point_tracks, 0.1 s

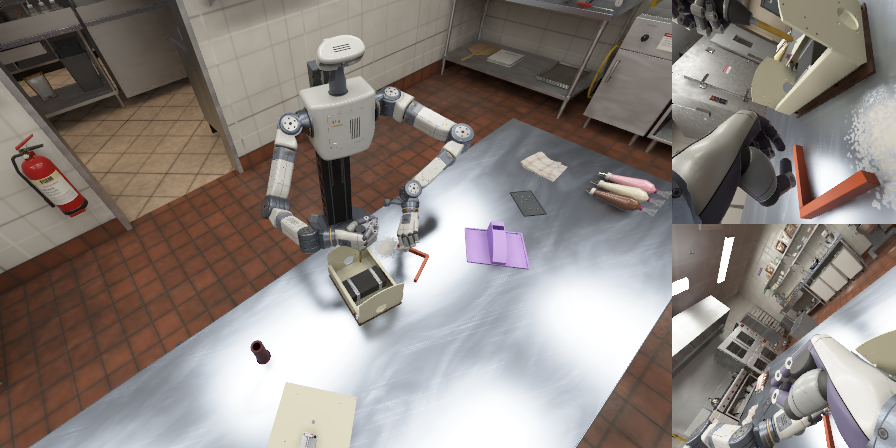R 128 -6 1047, 78 -53 33, 62 55 -57, 0, tips 18 30 123, 22 41 122, 5 41 122, -10 39 75, -21 37 73. L 279 97 1227, 33 90 30, 52 -44 74, 3, tips 17 -34 107, 18 -61 108, 7 -44 74, -10 -40 66, -22 -39 60. Base. Camera 1075, -7 -66 -75
0: (346.3, 241.9, 1.007)
1: (372.7, 219.5, 1.052)
2: (377.0, 222.9, 1.041)
3: (0.018, 0.030, 0.123)
4: (0.022, 0.041, 0.122)
5: (0.005, 0.041, 0.122)
6: (-0.010, 0.039, 0.075)
7: (-0.021, 0.037, 0.073)
10: (400.7, 220.0, 1.191)
11: (410.3, 247.1, 1.236)
12: (408.1, 250.2, 1.219)
13: (0.017, -0.034, 0.107)
14: (0.018, -0.061, 0.108)
15: (0.007, -0.044, 0.074)
16: (-0.010, -0.040, 0.066)
17: (-0.022, -0.039, 0.060)
base: (0.000, 0.000, 0.000)

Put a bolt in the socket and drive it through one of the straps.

0: (335.2, 247.5, 1.006)
1: (362.2, 225.5, 1.054)
2: (366.4, 228.8, 1.043)
3: (0.020, 0.034, 0.122)
4: (0.020, 0.038, 0.120)
6: (-0.010, 0.041, 0.066)
7: (-0.020, 0.039, 0.060)
10: (400.6, 225.9, 1.172)
11: (407.3, 252.6, 1.226)
12: (406.0, 256.0, 1.207)
13: (0.017, -0.033, 0.107)
15: (0.007, -0.044, 0.073)
